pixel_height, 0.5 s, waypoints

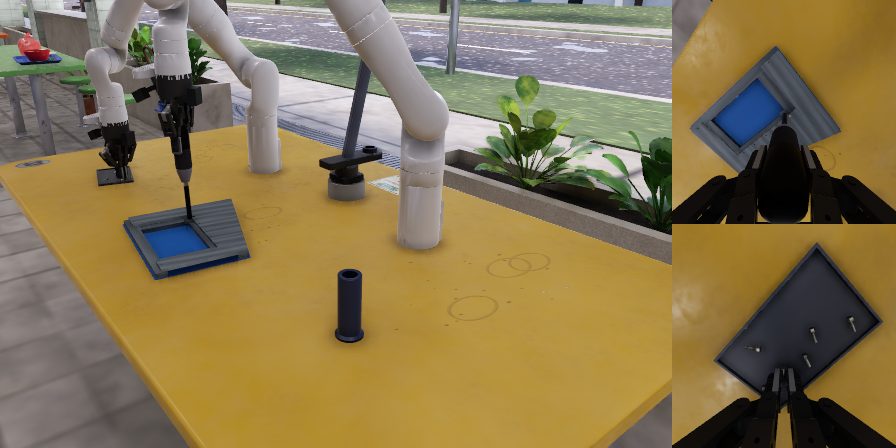R -621 508 1594, -1 100 0, 40 0 92, 6. L -346 329 1249, 0 100 0, 18 0 98, 37. Camera 536, 0 39 92, 100 0 0

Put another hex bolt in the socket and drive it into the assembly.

R120169029500500500497 L180142202500500500463
